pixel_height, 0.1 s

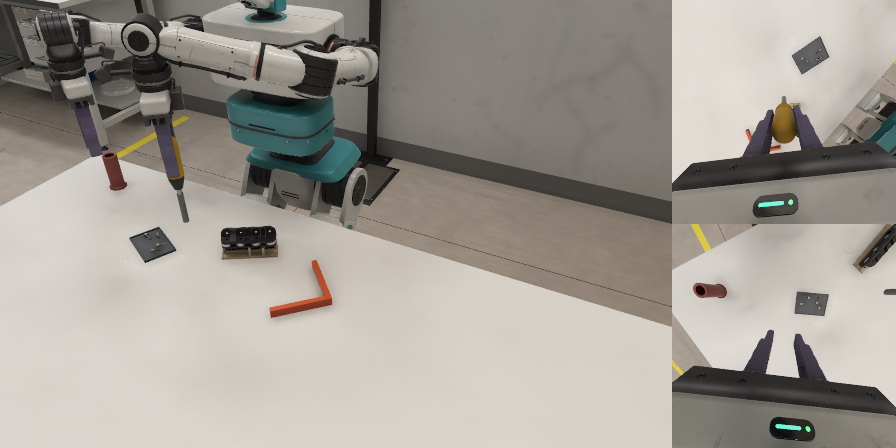R -558 552 1069, 0 100 0, 53 0 -85, 38. L -337 526 931, 0 100 1, -21 0 98, 36. Base. Camera 799, -1 59 81, 100 2 0

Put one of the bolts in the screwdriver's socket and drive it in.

R091143247500503500500 L168163274499502500464 B500500545
